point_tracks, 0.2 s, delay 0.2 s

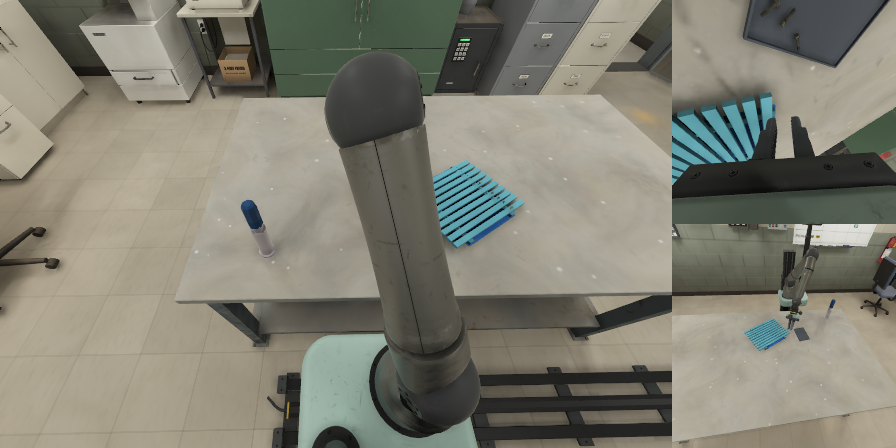R 220 -129 821, 25 -1 97, -63 -76 16, 18. Base. Camera 673, 0 -57 -82
0: (405.5, 175.6, 0.705)
1: (409.3, 186.4, 0.818)
2: (401.1, 177.6, 0.824)
base: (0.000, 0.000, 0.000)

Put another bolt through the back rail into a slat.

0: (377.4, 186.3, 0.724)
1: (391.4, 190.7, 0.829)
2: (381.5, 184.3, 0.839)
